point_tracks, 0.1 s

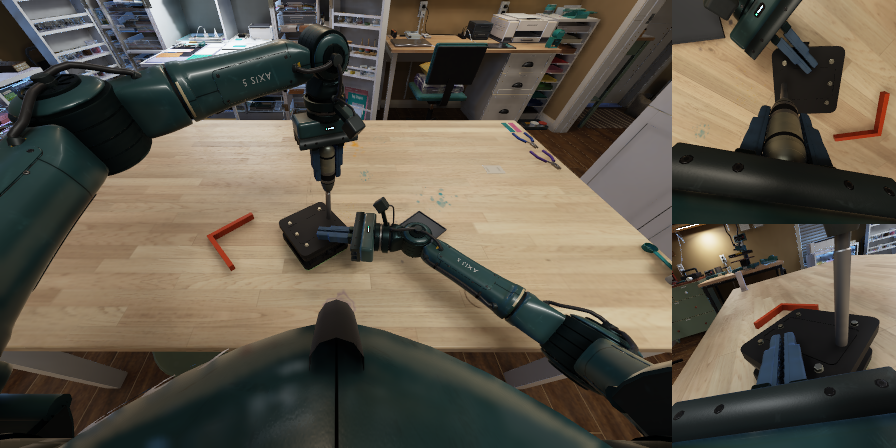R -30 22 559, -98 -6 20, 18 -73 66, 4. L -19 -110 502, 0 67 74, -94 25 -23, 33. Base. Head 0 48. Camera 1269, 0 -67 -74
0: (373.5, 235.9, 0.535)
1: (321.0, 236.1, 0.551)
2: (323.2, 228.5, 0.567)
10: (324.2, 113.6, 0.412)
11: (314.3, 173.5, 0.496)
12: (337.8, 168.4, 0.508)
base: (0.000, 0.000, 0.000)
head: (0.002, 0.839)

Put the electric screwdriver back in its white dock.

0: (373.7, 236.9, 0.538)
1: (321.4, 238.1, 0.554)
2: (323.9, 229.5, 0.572)
10: (324.3, 115.6, 0.416)
11: (321.8, 173.2, 0.503)
12: (330.7, 171.3, 0.508)
head: (0.003, 0.839)
